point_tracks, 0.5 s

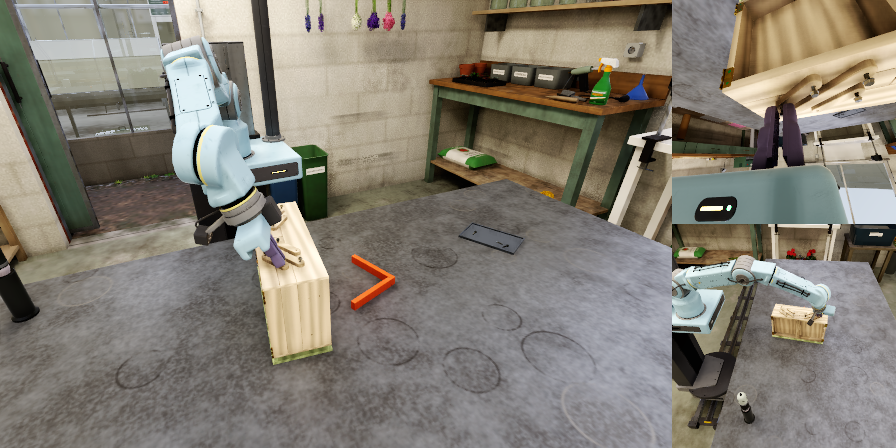R -97 53 593, 43 78 45, -14 -44 89, 6. Base. Camera 521, -2 -88 -48
0: (236.0, 196.3, 0.538)
1: (276.4, 259.2, 0.581)
2: (276.5, 251.1, 0.604)
base: (0.000, 0.000, 0.000)

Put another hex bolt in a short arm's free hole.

0: (239.4, 195.8, 0.549)
1: (276.5, 259.9, 0.587)
2: (278.7, 253.4, 0.605)
